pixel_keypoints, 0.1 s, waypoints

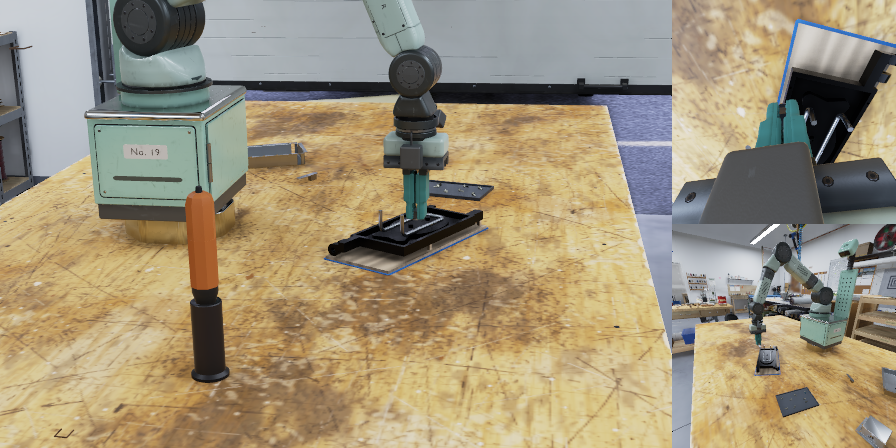R 129 -23 1679, 3 95 30, -96 -6 27, 7. Camera 570, -2 -95 -30

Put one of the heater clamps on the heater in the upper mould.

R581363510588472511576472508
